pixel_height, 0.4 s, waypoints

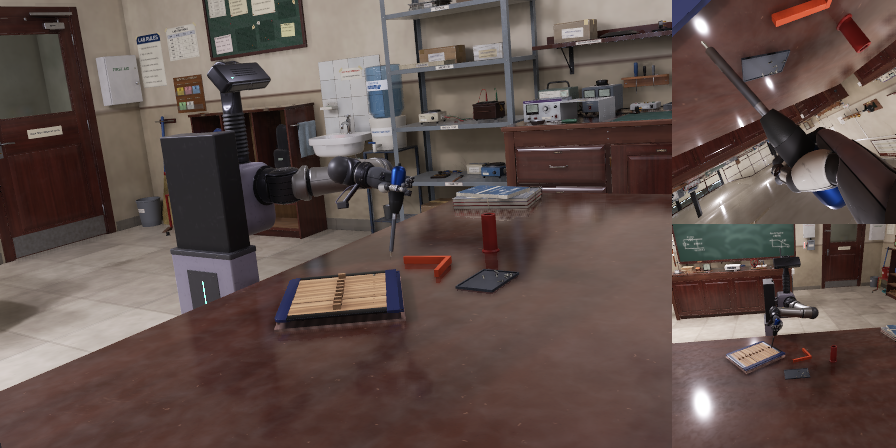R 127 277 1646, 33 0 -95, 90 32 31, 0, tips 13 41 102, 18 49 103, 3 36 103, -10 45 101. Base. Camera 526, -2 20 98, 99 11 0

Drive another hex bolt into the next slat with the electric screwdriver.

R370205218518524477500t499507497i499494498m501498499r500500500 B500500500
